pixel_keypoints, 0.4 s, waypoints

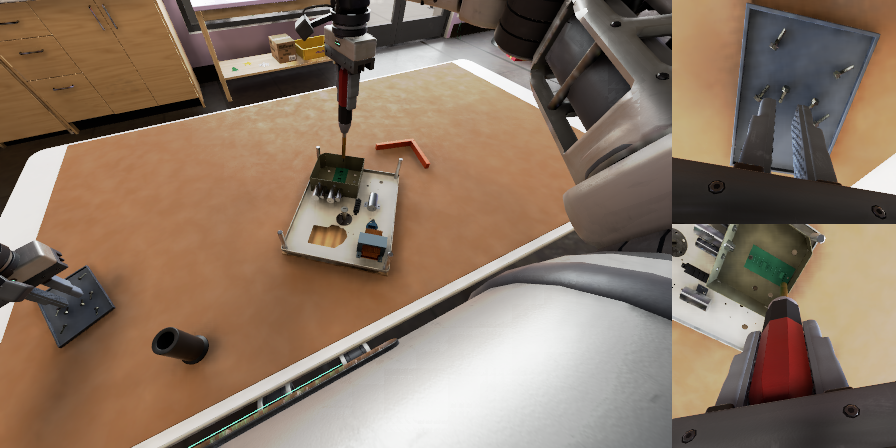R 24 -279 522, -1 59 81, -50 -70 51, 31. L -530 142 460, 0 59 81, -65 61 -45, 15. Base. Head -25 54. Camera 1250, 0 -59 -81

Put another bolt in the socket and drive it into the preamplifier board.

R511236545512332552507325521 L161567499222616499242596499 B500500500 E501500
